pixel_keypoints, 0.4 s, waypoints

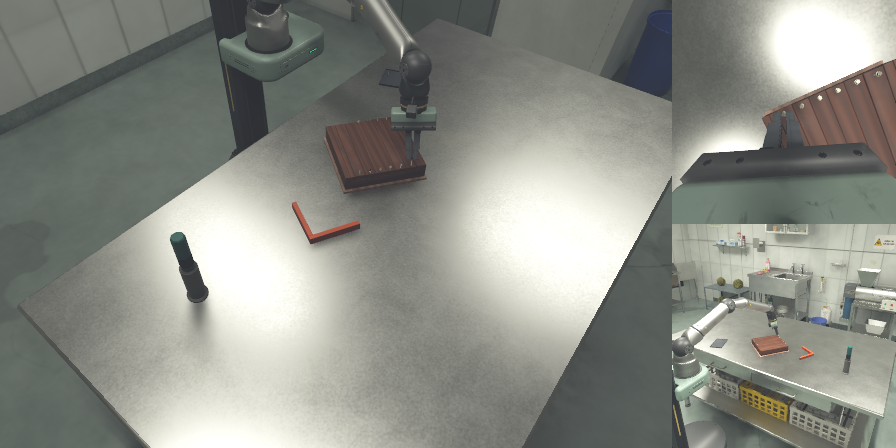R 199 -182 1300, 5 86 51, -99 -2 12, 6. Base. Camera 933, 0 -66 -75

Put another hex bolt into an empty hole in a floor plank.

R576330502581397502568397502
